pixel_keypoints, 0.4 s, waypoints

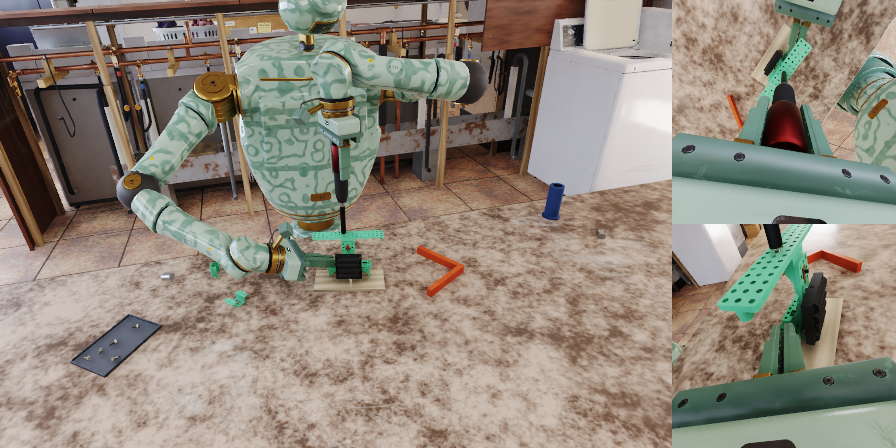R -17 87 1033, 89 7 45, 38 44 -81, 3. L 10 -113 925, 6 87 48, -38 -43 82, 35. Base. Camera 1392, -5 -87 -49

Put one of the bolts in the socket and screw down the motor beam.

R444552502489552505493561499 L501332496502414482506419512
